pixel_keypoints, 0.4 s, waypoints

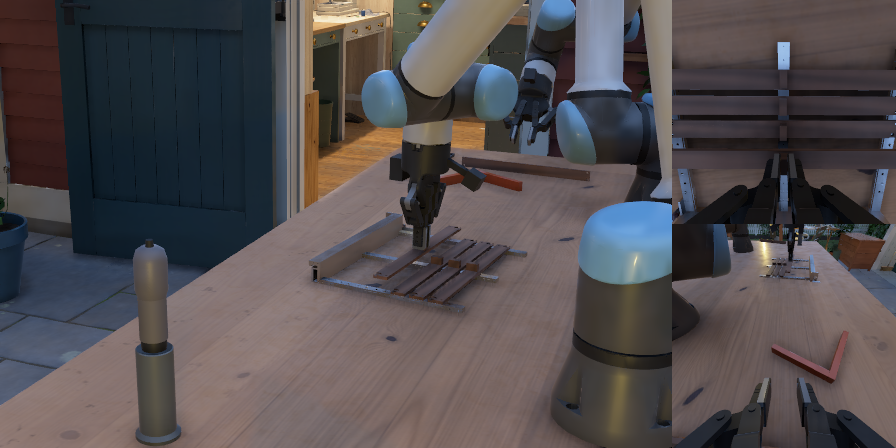R 408 -197 2066, -30 80 -52, -93 -13 34, 28. L 136 14 1500, -2 95 30, -48 25 -84, 7. Camera 513, 1 -96 -29

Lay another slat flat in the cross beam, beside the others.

R703316530700372529679369530 L588401500582513502586508498
